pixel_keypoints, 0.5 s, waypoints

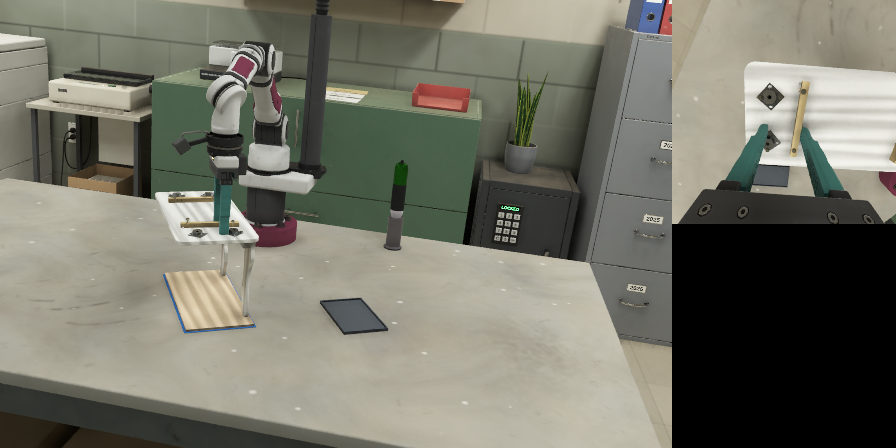R -219 -2 1401, -9 94 32, -33 -33 88, 46. Camera 669, 9 -94 -32

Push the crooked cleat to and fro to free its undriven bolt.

R388407500387505505382491497
